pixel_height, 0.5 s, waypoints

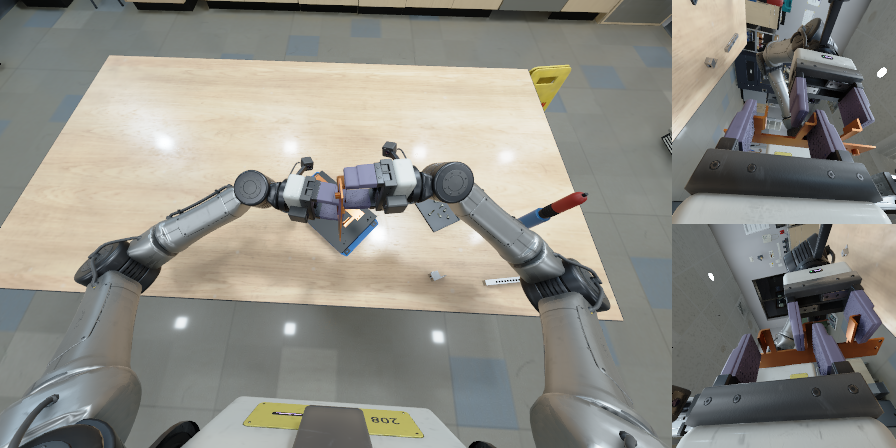R 26 356 205, -100 0 -9, 0 100 -1, 65. L 6 411 202, 98 0 -19, 0 -100 0, 63. Base. Camera 644, 0 93 36, 100 0 0

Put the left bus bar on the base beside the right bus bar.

R347189288501500500460 L338203233500500500490
